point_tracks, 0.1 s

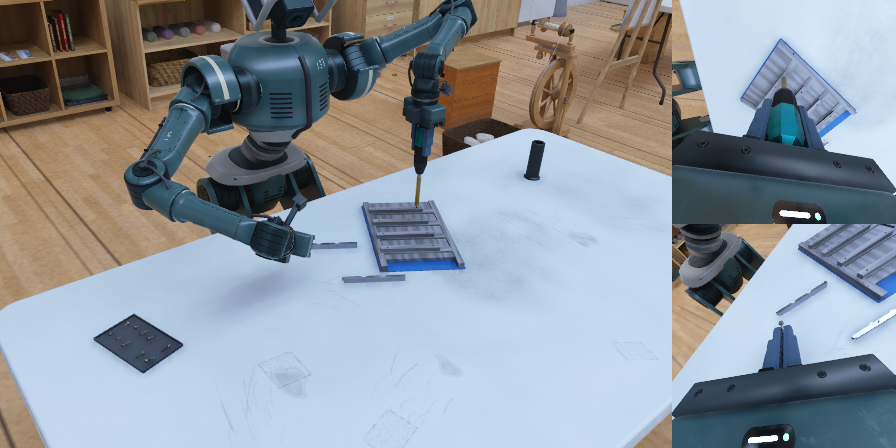R -89 36 1360, 16 4 99, 96 23 -16, 2. L 214 -191 1567, -1 87 50, 53 43 -73, 33. Base. Camera 1575, 3 -86 -50
0: (280.9, 239.0, 1.242)
1: (289.7, 238.4, 1.362)
2: (299.2, 240.7, 1.359)
10: (423.8, 101.1, 1.507)
11: (426.9, 150.8, 1.547)
12: (413.6, 143.5, 1.587)
base: (0.000, 0.000, 0.000)

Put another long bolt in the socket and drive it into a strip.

0: (301.2, 239.9, 1.277)
1: (309.7, 230.9, 1.396)
2: (318.3, 232.5, 1.392)
10: (424.5, 103.0, 1.510)
11: (422.7, 150.2, 1.563)
12: (417.7, 147.4, 1.578)
